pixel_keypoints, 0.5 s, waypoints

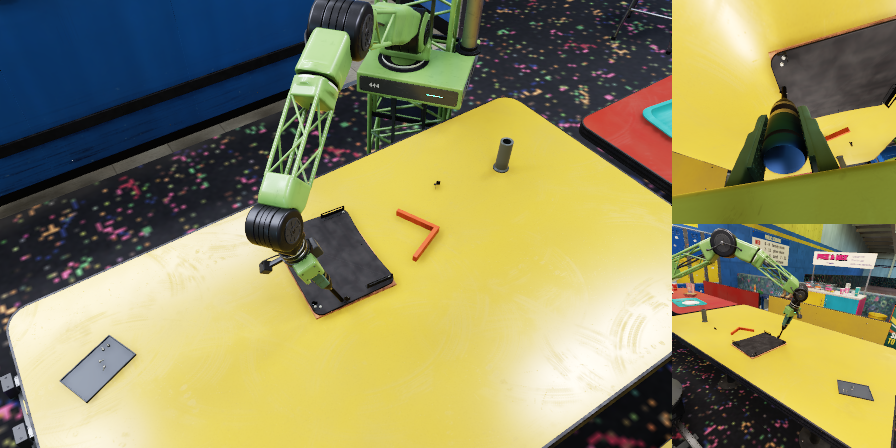R -35 125 1340, 36 49 79, -45 -65 61, 36. Base. Camera 1971, -3 -68 -73

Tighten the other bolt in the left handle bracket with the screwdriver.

R461539497484579505480569489 B500500500
